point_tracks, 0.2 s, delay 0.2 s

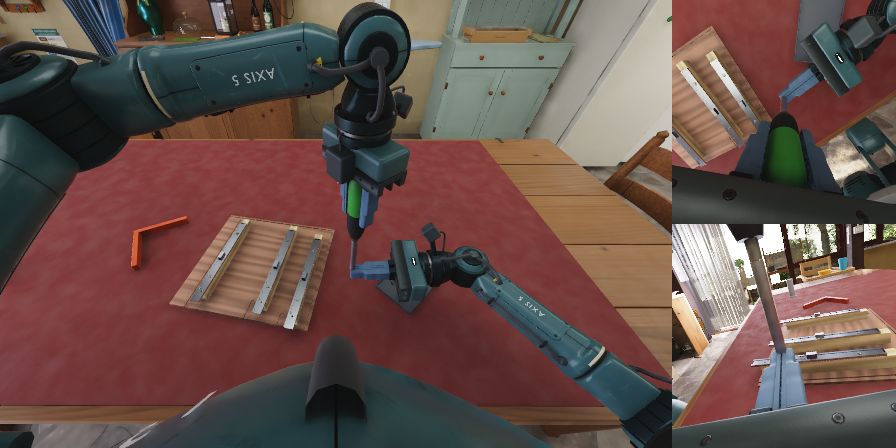R 39 91 501, -100 5 6, 1 -71 71, 0. L 33 -19 391, 0 71 71, 60 57 -57, 30. Base. Head 0 45. Camera 528, 0 -71 -71
0: (418.3, 267.8, 0.494)
1: (355.4, 274.7, 0.494)
2: (354.9, 266.0, 0.508)
10: (362.7, 135.3, 0.306)
11: (367.7, 219.8, 0.377)
12: (346.3, 201.9, 0.406)
base: (0.000, 0.000, 0.000)
head: (0.000, 0.784)

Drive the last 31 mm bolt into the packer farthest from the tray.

0: (418.5, 267.3, 0.493)
1: (355.6, 276.6, 0.489)
2: (354.8, 263.6, 0.511)
10: (362.6, 136.3, 0.307)
11: (360.9, 214.9, 0.386)
12: (352.3, 207.6, 0.397)
head: (0.003, 0.784)
